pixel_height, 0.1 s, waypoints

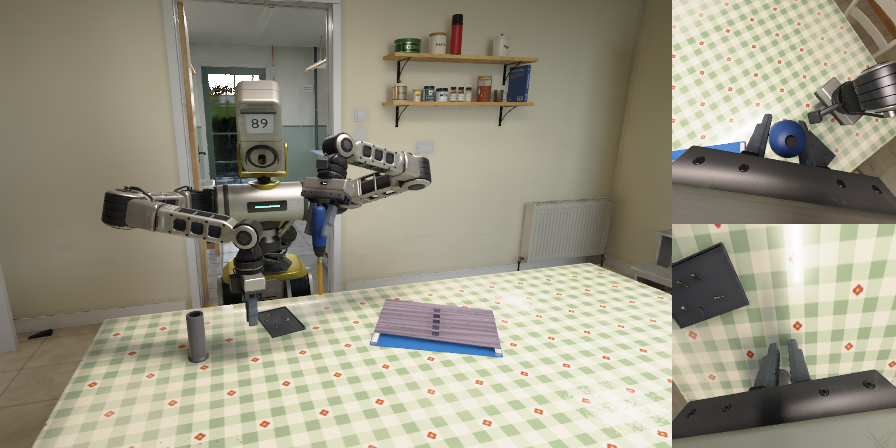R -201 460 883, -1 100 0, 40 0 -92, 14. L -43 248 895, -23 87 -44, -88 1 48, 34. Base. Camera 554, 0 25 97, 100 0 0

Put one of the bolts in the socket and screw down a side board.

R270308074501458500497 L356241276500503500466
